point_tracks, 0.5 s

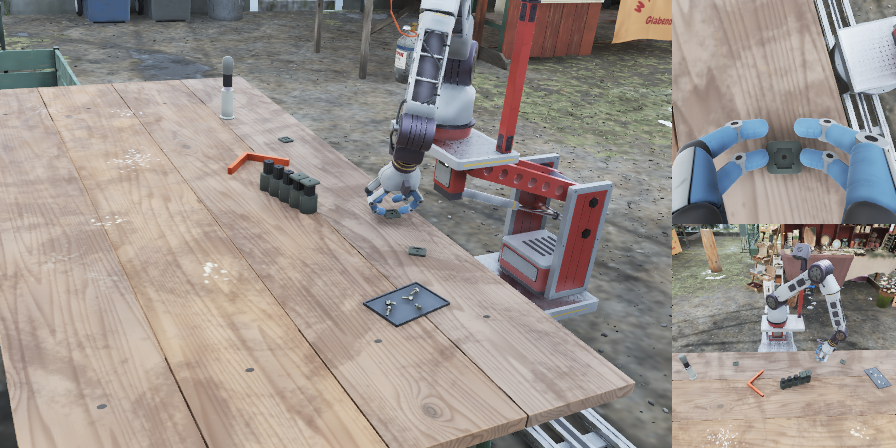R 128 -39 1830, -17 64 75, 96 -4 26, 24, tips 18 -23 129, 18 18 129, -18 24 130, -18 -25 130. Base. Camera 1544, 7 -90 -44
0: (399.9, 172.7, 1.740)
1: (379.4, 207.3, 1.824)
2: (396.7, 206.6, 1.836)
3: (0.018, -0.023, 0.129)
4: (0.018, 0.018, 0.129)
5: (-0.018, 0.024, 0.130)
6: (-0.018, -0.025, 0.130)
base: (0.000, 0.000, 0.000)

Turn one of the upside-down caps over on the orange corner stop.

0: (397.6, 170.5, 1.743)
1: (378.0, 204.9, 1.828)
2: (395.5, 204.5, 1.838)
5: (-0.018, 0.021, 0.129)
6: (-0.018, -0.020, 0.129)
